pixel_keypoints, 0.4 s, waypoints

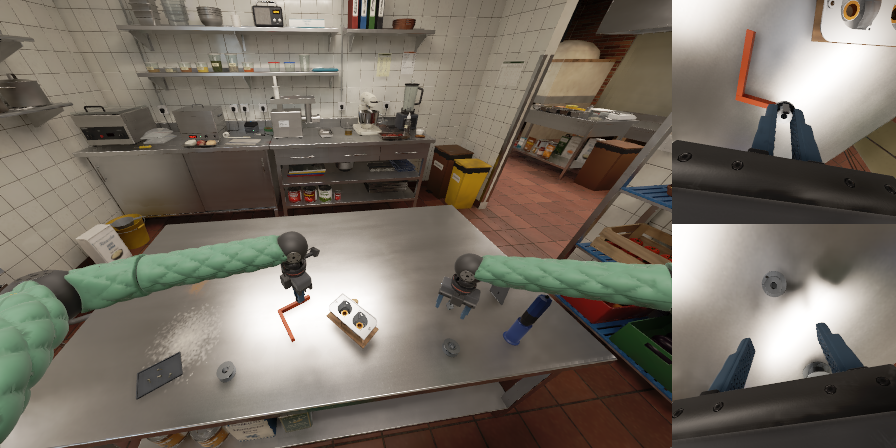R 406 303 796, 0 82 58, 84 31 -44, 72. L -120 233 730, 0 81 58, 60 46 -65, 17. Camera 1529, 0 -82 -58

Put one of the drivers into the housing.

R623593499 L508578574508616573507609560
